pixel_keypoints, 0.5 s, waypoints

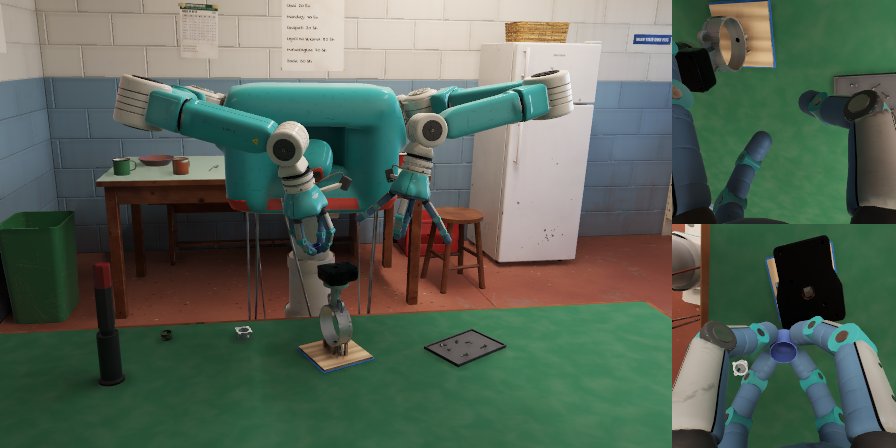R -39 43 1177, 22 89 41, -45 46 -76, 16, tips 0 -15 123, 15 0 123, 0 14 123, -15 0 123. L 131 18 1228, -23 96 14, 29 -6 95, 32, tips 0 23 123, 90 0 114, 0 -22 123, -96 0 108. Base. Camera 587, 1 -96 -27

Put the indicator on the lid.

R499457509502542493497547501t500502499i497501499m501497499r502501500 L602428497598508506599517511i505500495m500500500r500500500 B500500500
